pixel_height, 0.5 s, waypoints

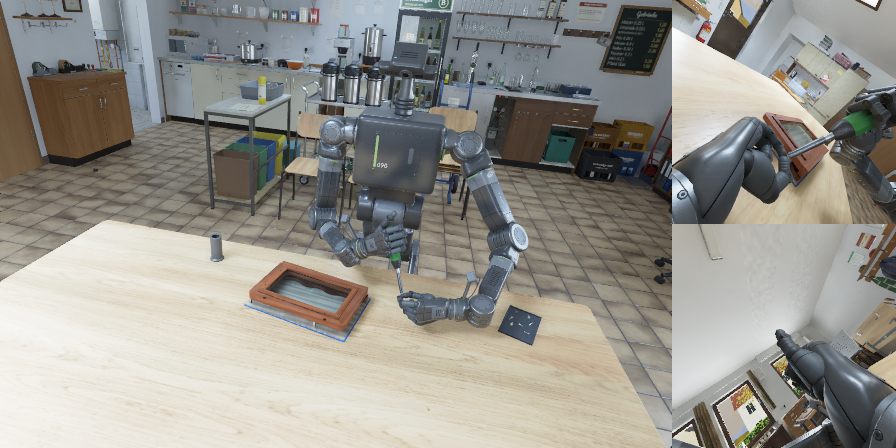R 252 517 1023, 93 -33 13, -6 -50 -86, 0, tips 65 95 80, 22 46 76, 5 41 73, -11 40 72, -28 42 73. L 238 700 948, -69 18 71, 72 7 69, 0, tips 18 -41 106, 19 -54 108, 6 -45 63, -10 -43 56, -22 -42 51. Base. Camera 779, 3 45 89, 100 -7 0

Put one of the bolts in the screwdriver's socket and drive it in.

R410227262500500500500t499501500i500501497m500501495r500500496l500500498 L400295080497490504500t501494496i501505497m500500501r500501501l500500500 B500500500
